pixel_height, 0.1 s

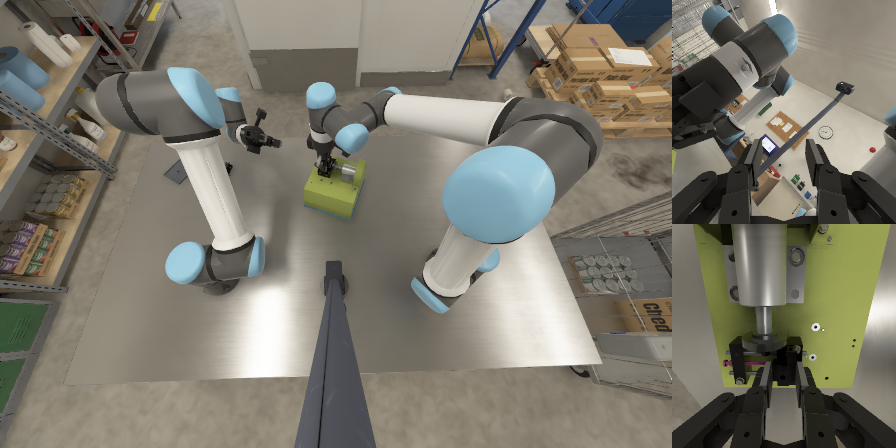R -41 683 529, -1 100 1, -32 1 -95, 23. L -213 563 528, 68 -46 -57, -68 -69 -24, 45. Camera 840, 0 92 39, 100 0 0

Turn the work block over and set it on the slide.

R324163157500500500514
